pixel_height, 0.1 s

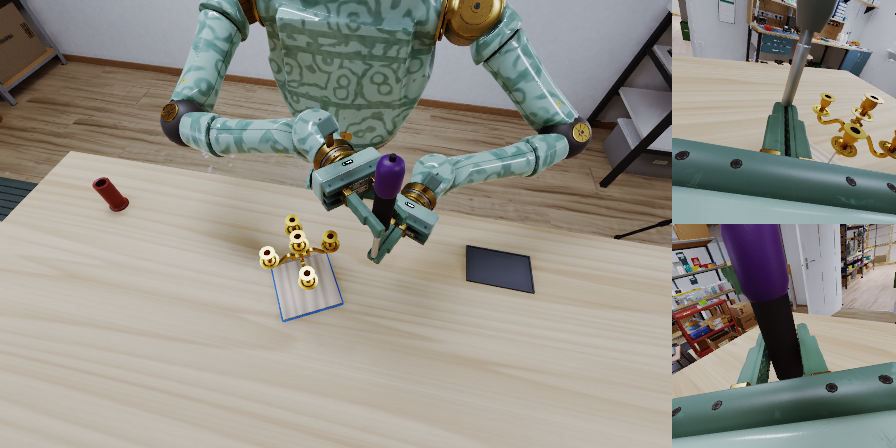R 75 374 264, 53 0 -85, -85 -1 -53, 29. L 72 501 283, -60 11 -79, -80 0 61, 2. Base. Camera 690, 0 82 57, 100 0 0

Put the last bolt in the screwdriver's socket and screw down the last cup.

R388221316501500500472 L375253190499500501501 B500500500
